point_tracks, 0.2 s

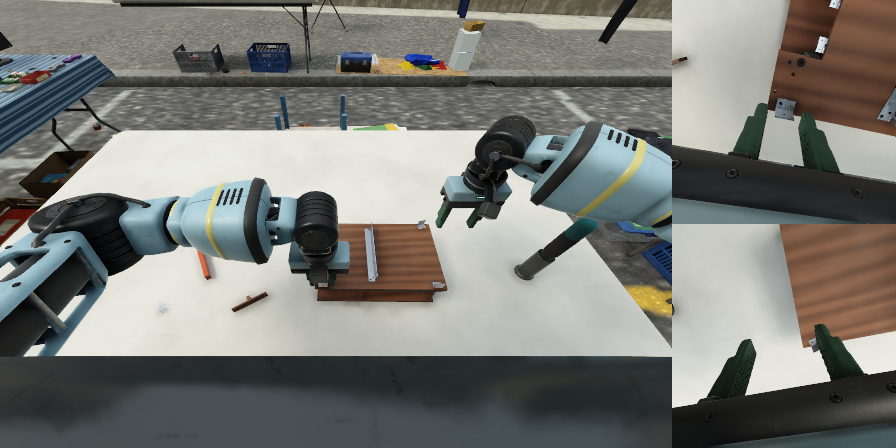R 279 -5 560, 1 61 79, -100 0 1, 62. L -31 125 539, 0 62 78, 100 0 0, 33. Base. Camera 613, 0 -62 -78
0: (478.6, 182.4, 0.465)
1: (472.4, 220.8, 0.560)
2: (436.9, 220.9, 0.560)
10: (318.3, 250.0, 0.446)
11: (333.1, 278.8, 0.539)
12: (309.3, 278.6, 0.539)
base: (0.000, 0.000, 0.000)

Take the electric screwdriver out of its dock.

0: (499.1, 178.6, 0.451)
1: (489.0, 218.3, 0.546)
2: (452.9, 219.2, 0.546)
10: (310.7, 243.0, 0.425)
11: (327.5, 273.6, 0.520)
12: (302.7, 274.6, 0.518)
